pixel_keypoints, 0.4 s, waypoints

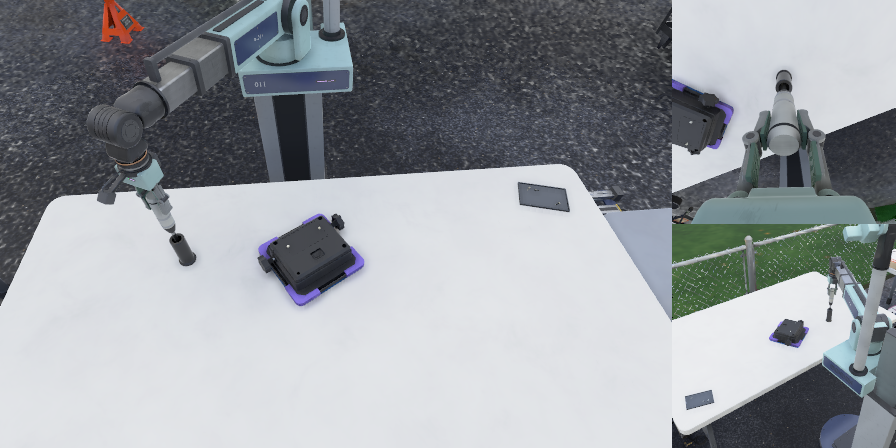R -420 -45 933, 0 61 79, -93 -29 22, 33. Base. Camera 949, 0 -61 -79

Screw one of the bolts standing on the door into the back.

R298362409329433417311426415
